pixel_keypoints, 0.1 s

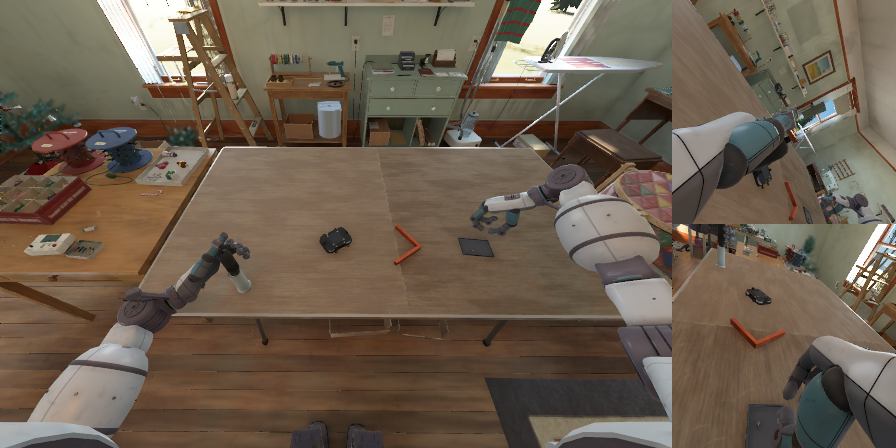R 532 26 799, -7 77 64, -86 -37 35, 3, tips 24 41 133, 27 75 135, 9 55 93. L -259 118 619, 100 -5 -6, 0 71 -70, 0, tips 84 -118 99, 33 -100 130, 7 -105 137. Base. Head 0 50. Camera 1490, 0 -64 -77

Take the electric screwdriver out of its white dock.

R665468501t500500501i500500500m500500500 L365567495405568494407559495t500500500i500500500m500500500 B500500500 E500501
